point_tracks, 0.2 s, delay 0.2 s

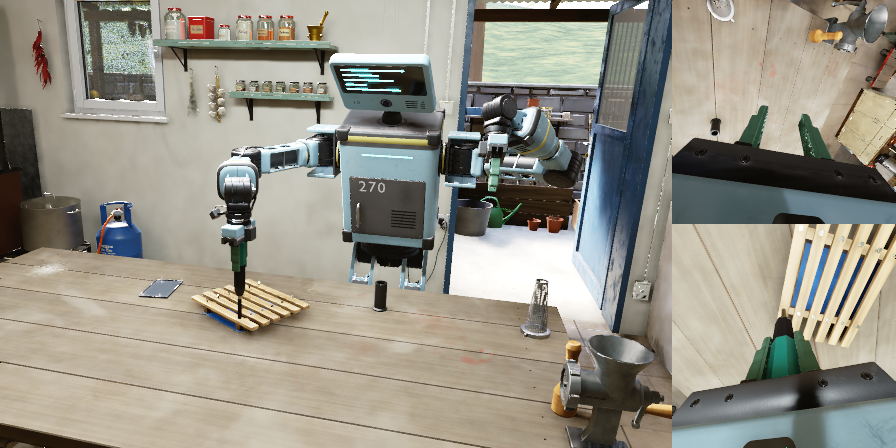R -266 113 1441, -3 96 26, 30 -24 92, 29. L 415 -104 1380, -13 98 -16, -21 -18 -96, 44. Base. Camera 691, 3 -96 -26
0: (237.7, 221.9, 1.410)
1: (234.2, 266.8, 1.419)
2: (242.6, 261.1, 1.464)
10: (495.9, 140.4, 1.399)
11: (493.3, 180.6, 1.349)
12: (491.3, 186.8, 1.411)
base: (0.000, 0.000, 0.000)

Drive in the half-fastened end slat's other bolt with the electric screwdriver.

0: (237.3, 217.6, 1.408)
1: (236.5, 260.9, 1.430)
2: (239.9, 258.7, 1.448)
10: (495.7, 140.3, 1.399)
11: (493.2, 180.6, 1.349)
12: (491.2, 186.7, 1.410)
